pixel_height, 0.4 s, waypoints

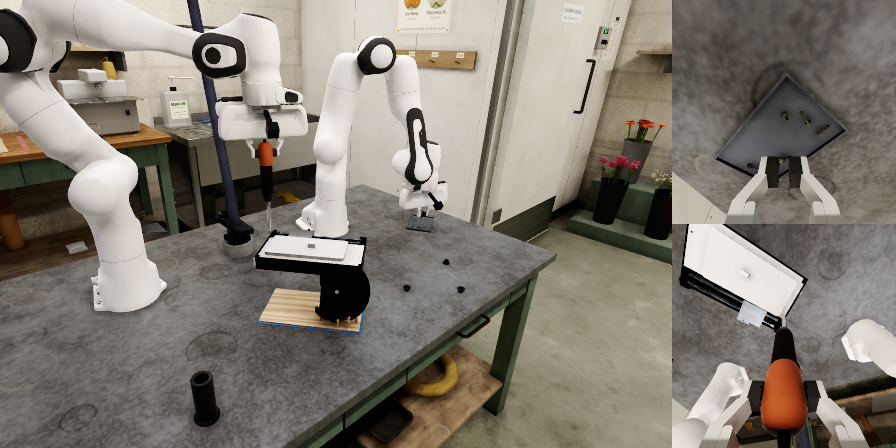R -162 229 927, 1 100 -1, -94 0 -35, 34. L 352 596 1458, 0 100 0, -92 0 -38, 9. Camera 649, 1 41 91, 100 -2 0

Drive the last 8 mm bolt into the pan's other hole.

R266156407501502500490 L423220028500510500501
